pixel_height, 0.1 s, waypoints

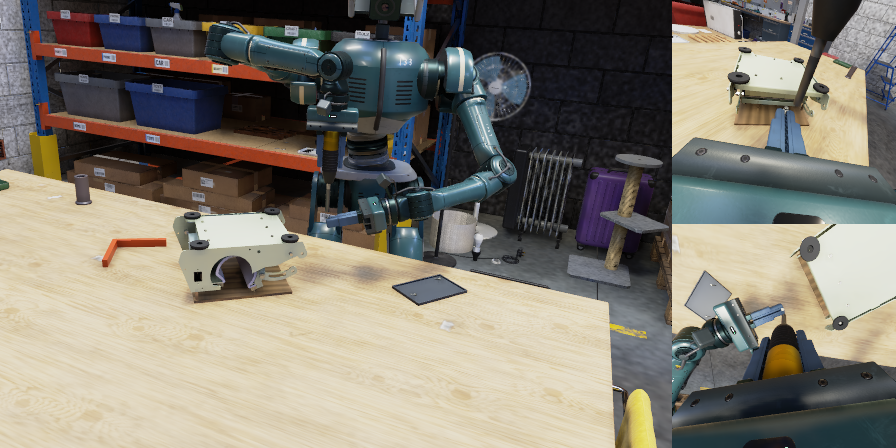R 4 304 1226, 0 100 0, -100 0 0, 35. L 15 444 1215, -97 23 -8, -8 0 100, 2. Base. Camera 579, 2 35 94, 100 -6 0

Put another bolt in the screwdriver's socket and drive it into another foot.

R329162274500500500465 L331221135500500500499 B500500500
